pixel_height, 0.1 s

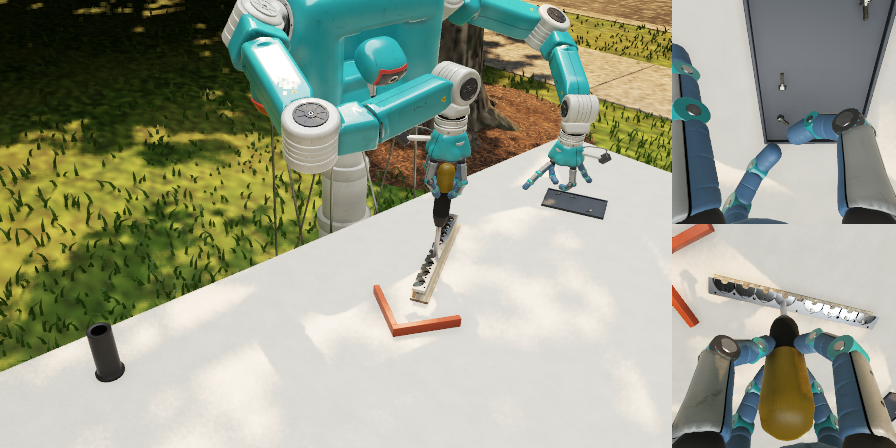R 216 546 1008, 2 100 1, 81 -2 59, 26, tips 0 -19 123, 21 0 122, 0 21 123, -19 0 123. L 577 707 1323, -1 100 5, 26 5 -96, 12, tips 0 13 111, 90 0 114, 0 -13 111, -96 0 108. Base. Camera 734, 0 53 85, 100 0 0

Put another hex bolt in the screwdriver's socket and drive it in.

R443187190500501500485t499524486i468500480m496465476r533499478 L557185027500500500501t500499500i504500496m500500500r500500500 B500500500
